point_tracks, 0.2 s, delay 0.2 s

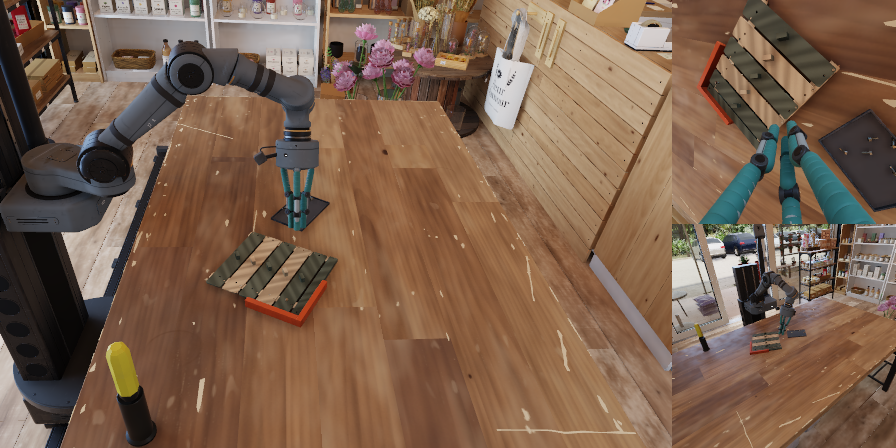R -93 -1 1224, -2 97 24, -89 -13 44, 15. Base. Camera 802, 6 -80 -60
0: (296.3, 172.8, 1.196)
1: (302.6, 223.5, 1.216)
2: (290.0, 221.6, 1.232)
base: (0.000, 0.000, 0.000)

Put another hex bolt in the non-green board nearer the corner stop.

0: (299.3, 164.1, 1.214)
1: (302.2, 212.8, 1.252)
2: (295.3, 207.7, 1.279)
